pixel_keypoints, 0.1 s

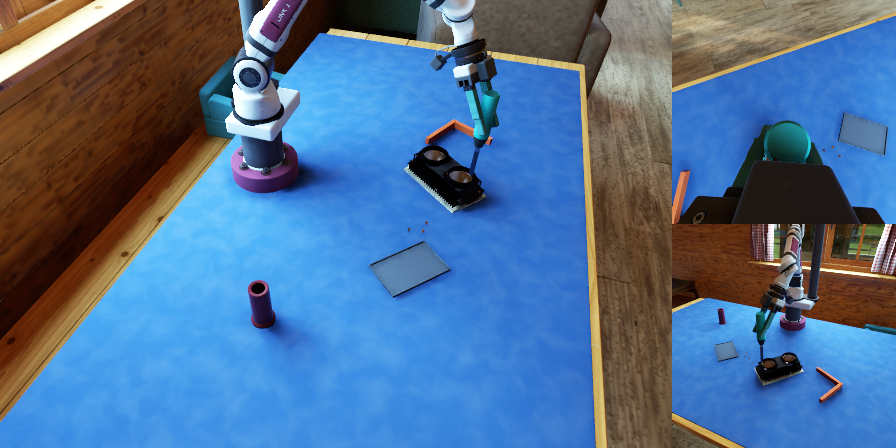R 322 -210 1048, 34 88 34, -73 47 -49, 33. Camera 814, 0 -71 -71

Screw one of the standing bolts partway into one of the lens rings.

R643270510661348505655354520
